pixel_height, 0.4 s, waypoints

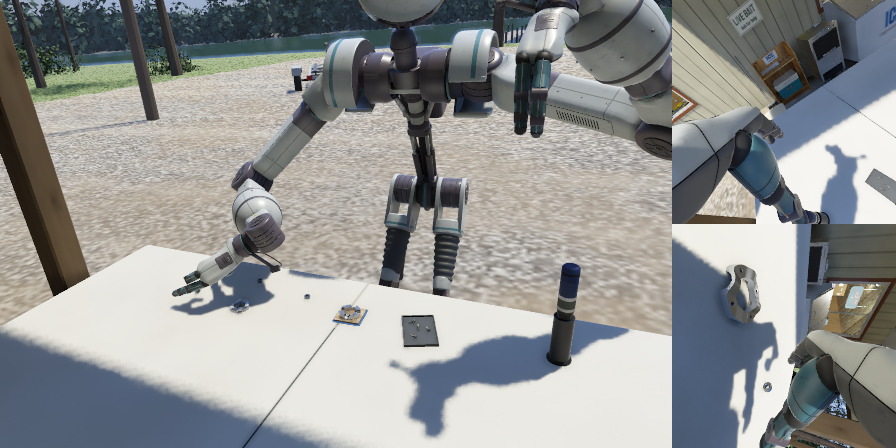R -438 632 1139, -69 53 50, -58 0 -81, 85, tips 22 -13 152, 22 129 153, 8 55 93. L 319 167 798, 0 100 0, 43 0 90, 119, tips 21 14 152, 30 -130 154, 6 -130 154. Base. Camera 675, -3 39 92, 100 8 0

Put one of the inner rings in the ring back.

R197279043488495484487t500507501i500485502m500500500 L530115507500500500500 B500500500
